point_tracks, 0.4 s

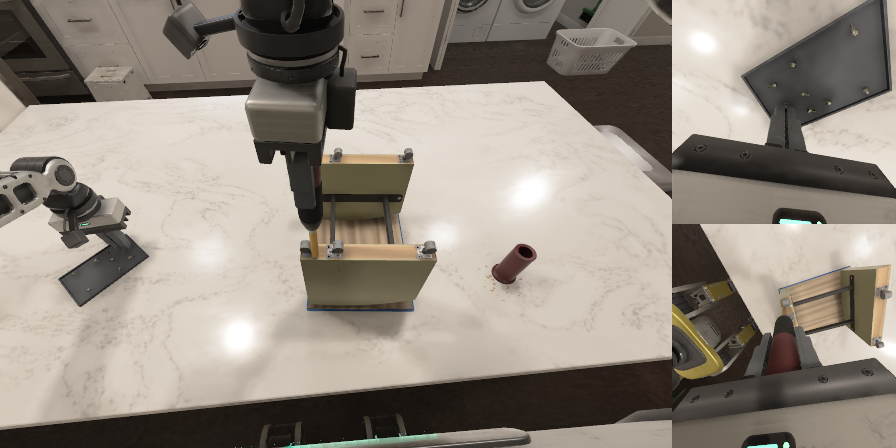R -30 -43 300, -1 60 80, 7 -80 60, 30. L -480 45 635, 0 60 80, -98 16 -12, 2. Base. Head -4 53. Camera 1308, 0 -60 -80
0: (293.9, 63.1, 0.204)
1: (303.1, 200.1, 0.285)
2: (309.3, 166.5, 0.315)
10: (82.5, 209.0, 0.539)
11: (115.8, 244.1, 0.633)
12: (126.0, 242.4, 0.636)
base: (0.000, 0.000, 0.000)
head: (-0.069, 0.923)

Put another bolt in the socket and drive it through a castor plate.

0: (294.1, 69.8, 0.208)
1: (304.1, 199.5, 0.292)
2: (308.9, 172.9, 0.316)
10: (82.8, 209.3, 0.539)
11: (116.3, 244.2, 0.634)
12: (125.9, 242.7, 0.637)
head: (-0.069, 0.922)
